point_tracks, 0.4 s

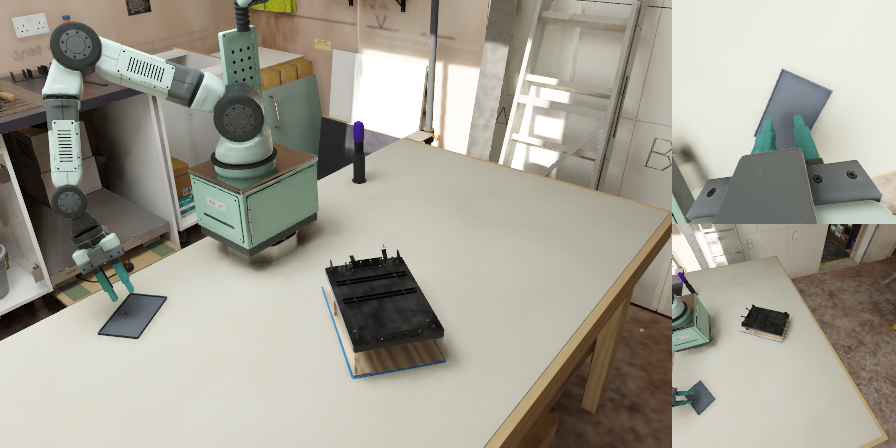R -479 150 1318, 42 88 23, -86 47 -21, 28. Camera 838, -3 -87 -50
0: (92.8, 243.4, 1.290)
1: (130.6, 284.9, 1.323)
2: (110.3, 295.5, 1.313)

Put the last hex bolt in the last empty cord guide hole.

0: (86.4, 246.1, 1.310)
1: (124.8, 285.6, 1.309)
2: (112.3, 294.4, 1.332)
